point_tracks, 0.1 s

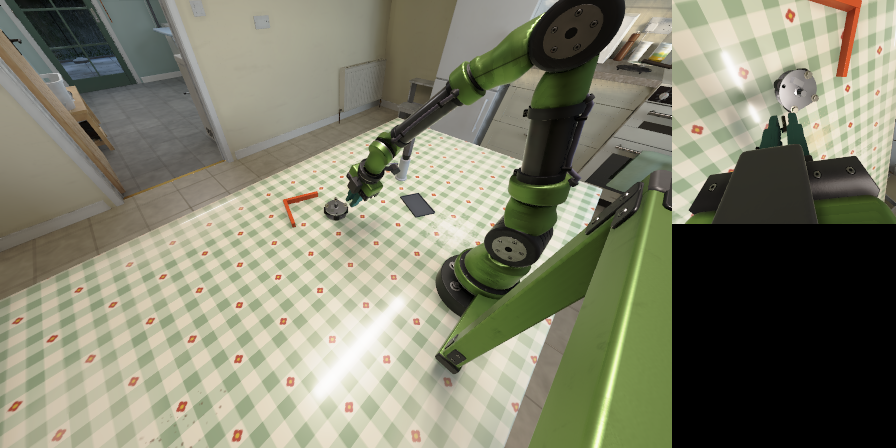R 53 -75 706, -27 46 85, -54 -80 26, 13. Camera 547, 0 -69 -73
0: (366.7, 174.9, 0.604)
1: (354.7, 203.3, 0.702)
2: (348.7, 195.1, 0.710)

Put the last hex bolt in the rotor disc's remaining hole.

0: (365.5, 175.6, 0.603)
1: (352.2, 201.9, 0.703)
2: (348.2, 197.0, 0.707)
